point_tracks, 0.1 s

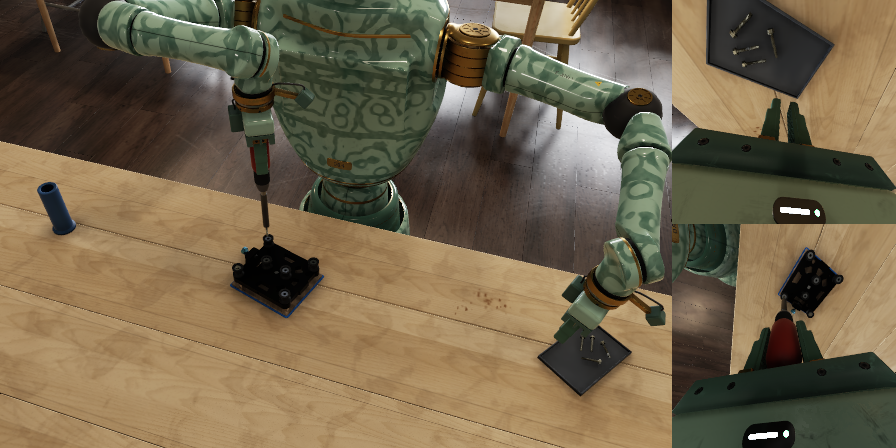R -136 -115 1052, -2 71 71, 22 69 -69, 34. L 402 190 1026, -20 65 73, -65 47 -60, 12. Base. Camera 917, 2 -71 -71
0: (254.0, 102.3, 0.967)
1: (257.4, 150.0, 1.070)
2: (261.4, 168.6, 1.033)
10: (600.4, 292.7, 0.938)
11: (559.9, 336.3, 1.016)
12: (567.5, 325.9, 1.035)
base: (0.000, 0.000, 0.000)

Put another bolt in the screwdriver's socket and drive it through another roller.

0: (253.9, 101.6, 0.966)
1: (258.6, 155.1, 1.058)
2: (260.1, 162.0, 1.044)
10: (612.1, 296.1, 0.935)
11: (579.6, 343.4, 1.011)
12: (583.3, 330.5, 1.031)
